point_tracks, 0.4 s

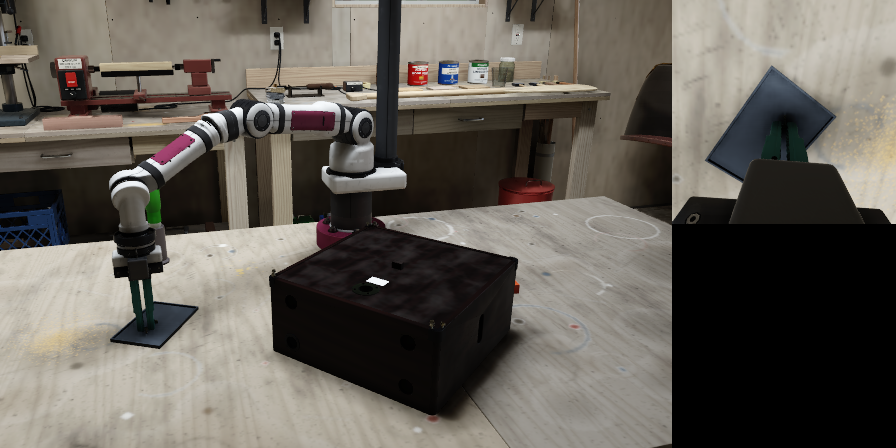R -343 178 1085, 2 96 28, -95 11 -29, 6. Camera 553, 0 -94 -34
0: (136.9, 259.2, 1.051)
1: (152.1, 320.9, 1.089)
2: (137.0, 323.2, 1.081)

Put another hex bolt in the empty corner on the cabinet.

0: (136.2, 243.9, 1.041)
1: (149.4, 307.1, 1.078)
2: (137.7, 308.7, 1.072)
